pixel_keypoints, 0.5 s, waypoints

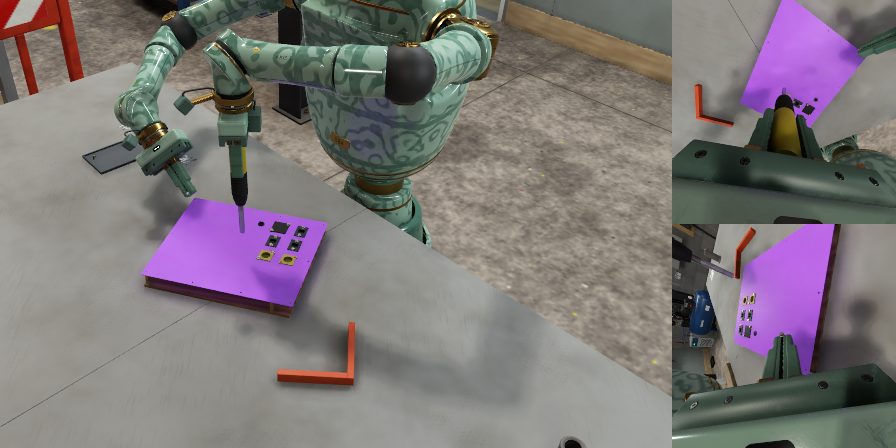R -316 -73 1489, 55 83 -5, -81 54 22, 2. L -177 -107 1260, -3 78 62, -3 -62 78, 30. Base. Camera 972, 4 -78 -63

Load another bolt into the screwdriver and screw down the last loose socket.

R344419479380474461375480454 L398322500403401497401419503 B500500500
